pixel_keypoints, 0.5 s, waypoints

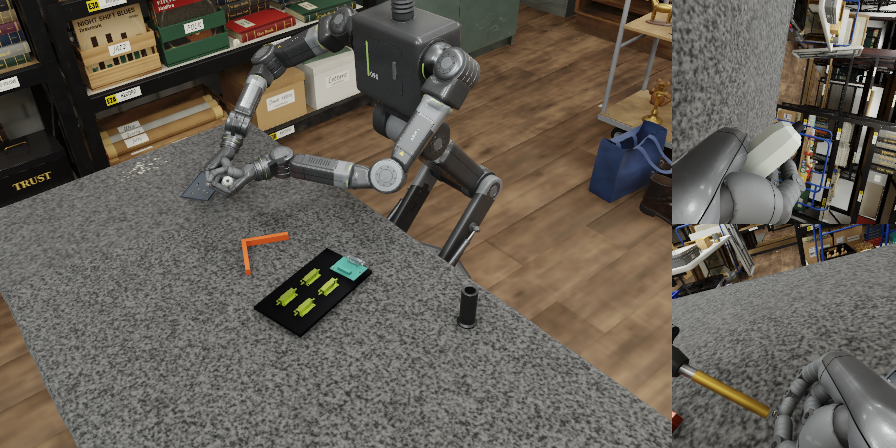R -332 -98 1931, 33 93 -16, -93 30 -19, 0, tips 19 40 105, 20 53 107, 7 45 63, -10 43 56, -22 42 51. L -351 -135 1733, -92 -30 -26, 25 -95 21, 0, tips 35 -64 102, 21 -39 66, 6 -38 66, -9 -34 62, -22 -32 59. Base. Camera 1155, -5 -79 -61

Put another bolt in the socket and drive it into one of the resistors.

R377396497t503511494i501491494m500499501r500500500l500500500 L411445500370418500368429500t500499500i500491493m500491492r499493493l500491490 B500500500
